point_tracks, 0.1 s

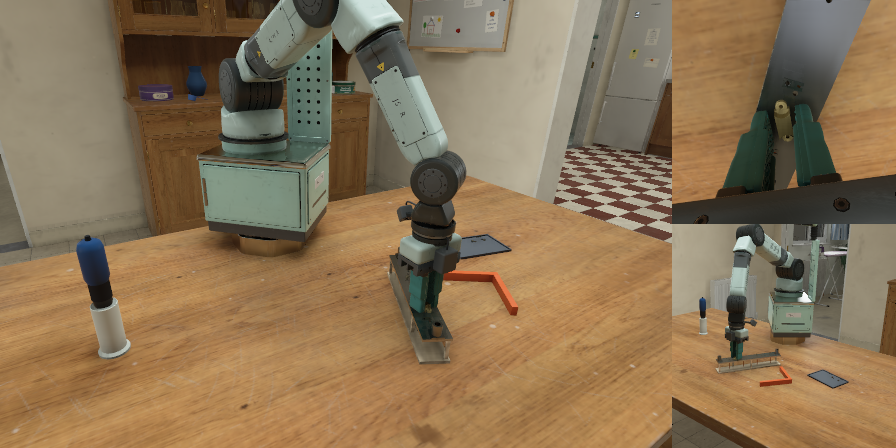R 153 133 725, -2 92 40, 85 -20 49, 20. Camera 472, 2 -92 -40
0: (430.5, 237.2, 0.677)
1: (414.4, 302.8, 0.715)
2: (431.6, 296.2, 0.735)

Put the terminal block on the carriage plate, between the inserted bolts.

0: (430.3, 237.1, 0.677)
1: (418.6, 301.0, 0.720)
2: (427.2, 297.7, 0.730)
